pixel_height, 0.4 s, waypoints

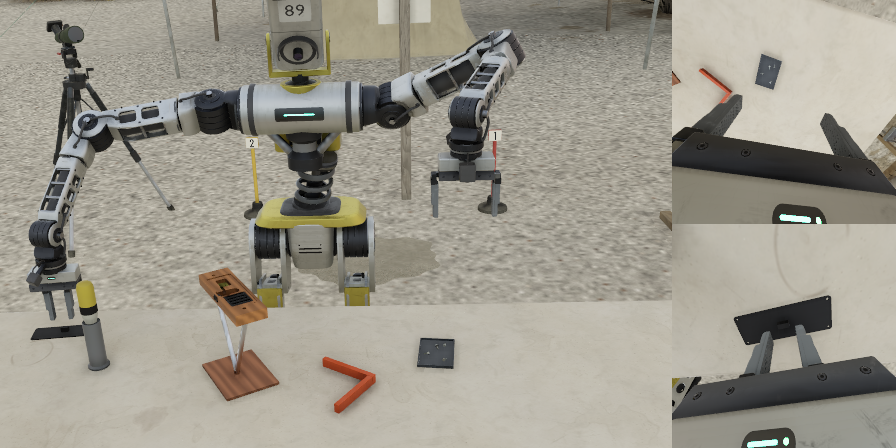R -702 872 1645, 0 100 -1, -100 0 -8, 32. L 242 589 1499, 0 100 0, 100 0 -6, 110. Base. Camera 922, -2 38 93, 100 4 0

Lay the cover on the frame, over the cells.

R063319032500500500501
